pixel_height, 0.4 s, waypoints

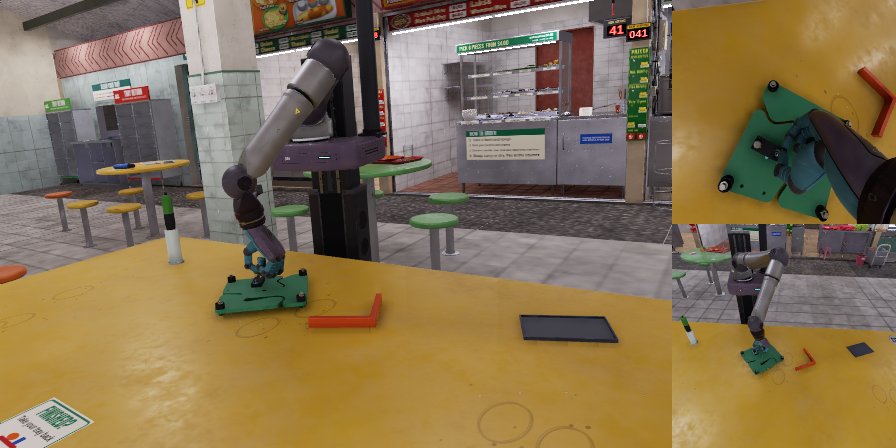R -215 380 1189, -44 88 15, 89 46 -5, 0, tips 17 35 106, 19 55 108, 7 43 71, -10 41 63, -21 39 57. Base. Camera 421, -2 22 98, 100 8 0

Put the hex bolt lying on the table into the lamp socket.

R258277038t500501500i500499499m500500500r500500500l500500500 B500500500
